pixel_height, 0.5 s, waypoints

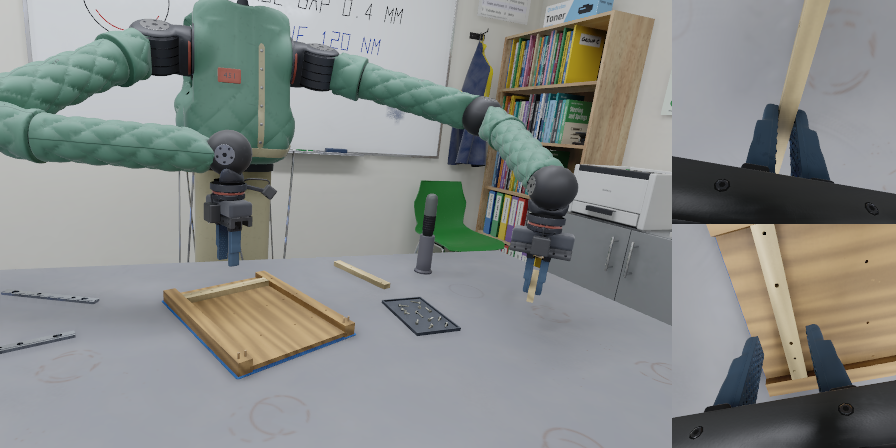R -201 273 800, 0 100 0, 65 0 -76, 39. L 430 295 803, -2 100 -3, 88 0 -48, 12. Camera 362, 2 23 97, 100 -7 0

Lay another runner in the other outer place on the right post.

R246248109506529481500 L484267100469588499488
